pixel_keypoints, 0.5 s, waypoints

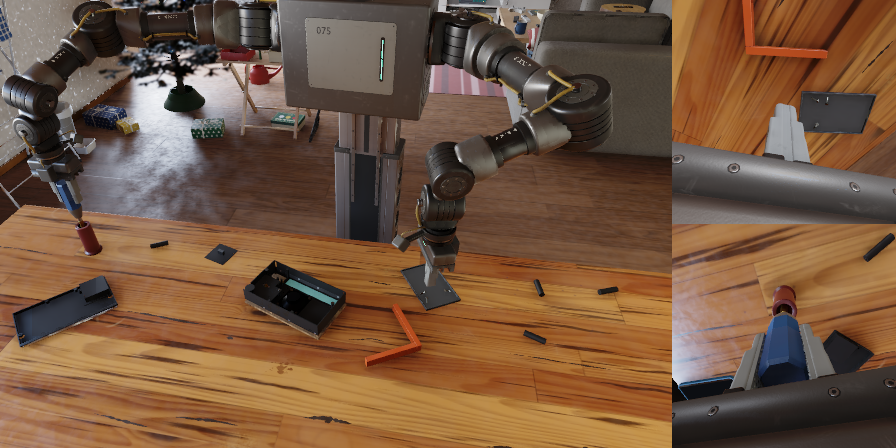R -698 -70 1247, 2 78 63, 98 10 -15, 34. L 206 121 1035, 1 78 62, -15 -61 78, 0. Base. Camera 892, -2 -78 -62

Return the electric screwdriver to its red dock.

R221412512235469508241470513 L599518500 B500500500
